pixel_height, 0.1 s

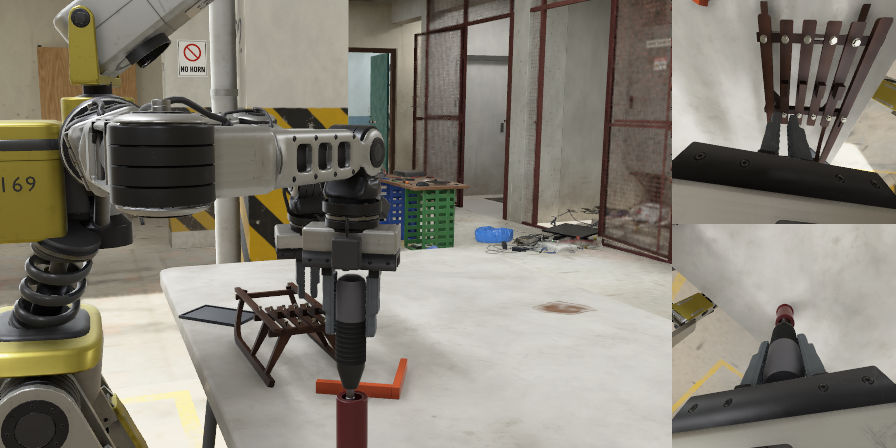R 18 260 839, -1 100 0, 98 1 -19, 37. L -51 323 1249, -2 97 22, -99 1 -16, 11. Base. Camera 447, 0 16 99, 100 0 0

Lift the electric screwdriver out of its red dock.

R351297219500500500490 L305284131484497497514 B500500500
